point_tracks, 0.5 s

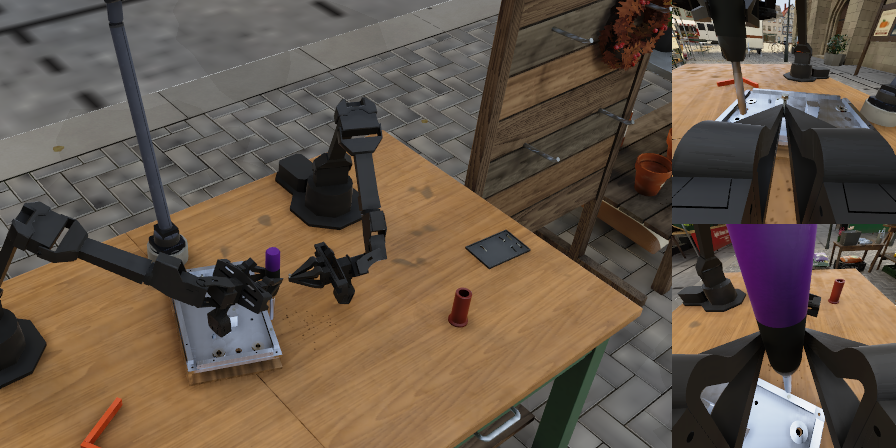R -133 115 1798, 65 -8 76, 69 48 -54, 31. L -95 124 1909, -93 26 -26, -37 -60 71, 2. Camera 2194, 7 -78 -63
0: (230.1, 285.3, 1.707)
1: (264.4, 271.2, 1.811)
2: (280.0, 283.7, 1.784)
10: (342.2, 263.6, 1.941)
11: (291.2, 275.1, 1.917)
12: (294.4, 281.3, 1.902)

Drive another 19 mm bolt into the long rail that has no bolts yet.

0: (231.6, 281.6, 1.702)
1: (267.6, 269.1, 1.804)
2: (280.0, 279.3, 1.782)
10: (342.7, 264.6, 1.937)
11: (291.3, 275.5, 1.916)
12: (293.9, 281.3, 1.902)
